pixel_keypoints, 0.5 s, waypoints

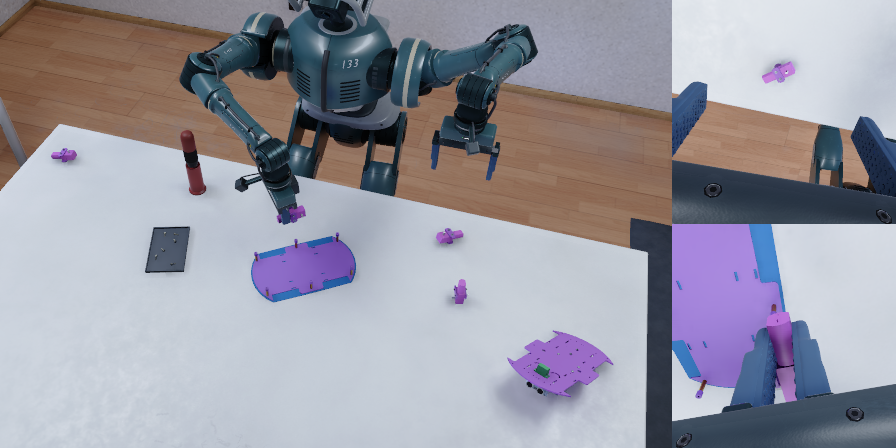R -127 -19 1717, 7 64 76, -39 -69 61, 14. L 276 -122 1536, 1 67 74, -96 -21 20, 110. Base. Camera 1378, 0 -67 -74

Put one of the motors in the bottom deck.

R464458505472512507469503502 B500500500
